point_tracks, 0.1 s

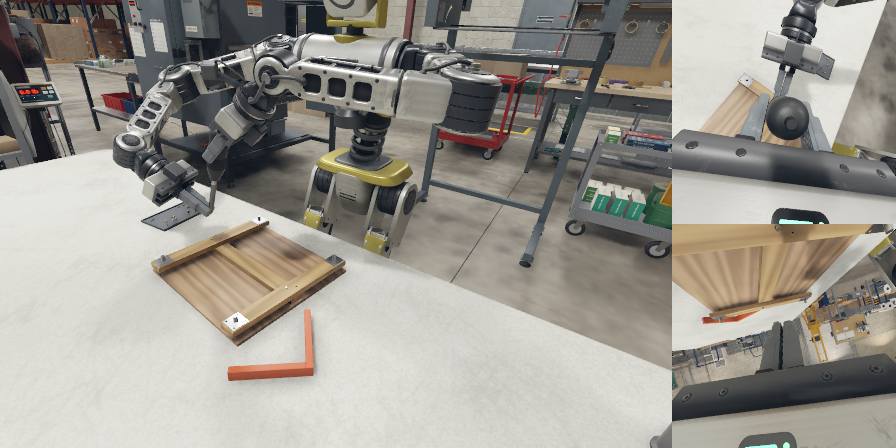R -285 -33 768, 79 61 4, 36 -51 78, 2. L -229 -141 671, -66 47 58, 30 -55 78, 36. Base. Camera 481, 4 -87 -48
0: (161.6, 174.7, 0.764)
1: (202.5, 210.6, 0.760)
2: (208.9, 205.9, 0.777)
10: (248.1, 108.7, 0.601)
11: (223.7, 144.6, 0.692)
12: (207.3, 155.7, 0.649)
base: (0.000, 0.000, 0.000)

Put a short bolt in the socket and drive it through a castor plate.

0: (161.7, 174.6, 0.763)
1: (202.9, 210.3, 0.760)
2: (208.8, 205.9, 0.776)
10: (248.4, 108.5, 0.601)
11: (222.5, 145.3, 0.689)
12: (209.1, 154.4, 0.653)
